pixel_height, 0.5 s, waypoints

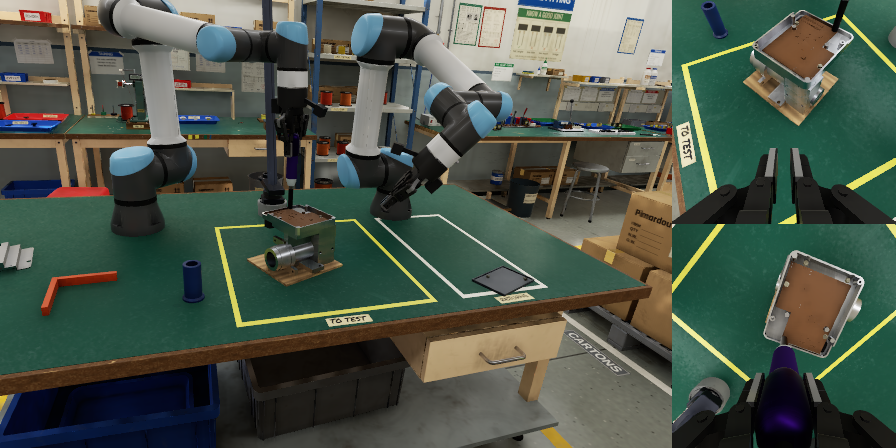R -98 247 1176, 3 100 -1, -45 0 -90, 34. L 156 336 1047, -64 77 7, 11 1 99, 11. Camera 544, 2 36 93, 100 -7 0

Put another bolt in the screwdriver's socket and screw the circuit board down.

R291147292501500500490 L390199208
